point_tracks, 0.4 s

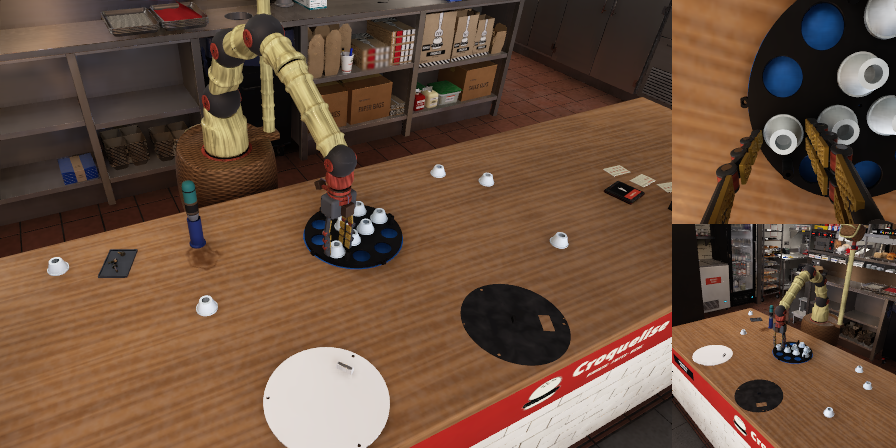R 2 59 1477, -4 79 61, 73 -39 55, 57. Base. Camera 988, 3 -79 -61
0: (337.2, 209.7, 1.404)
1: (325.6, 248.9, 1.456)
2: (345.2, 237.8, 1.498)
base: (0.000, 0.000, 0.000)

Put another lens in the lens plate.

0: (333.2, 203.9, 1.382)
1: (320.1, 244.7, 1.431)
2: (343.0, 232.1, 1.479)
